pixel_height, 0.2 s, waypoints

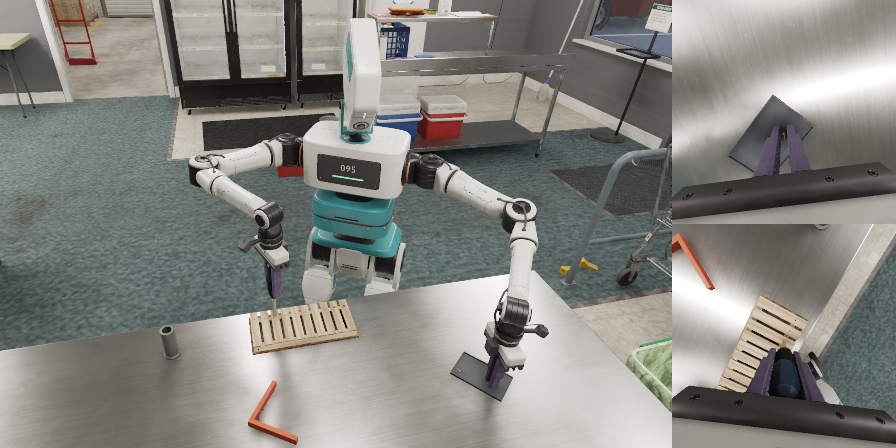R -161 897 1002, 0 100 0, -55 0 83, 30. L 457 1019 784, 0 100 0, 15 0 -99, 13. Base. Camera 1035, 2 55 83, 100 -3 0

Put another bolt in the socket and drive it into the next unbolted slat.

R273289134500500500470 L490379016500500500500 B500500500
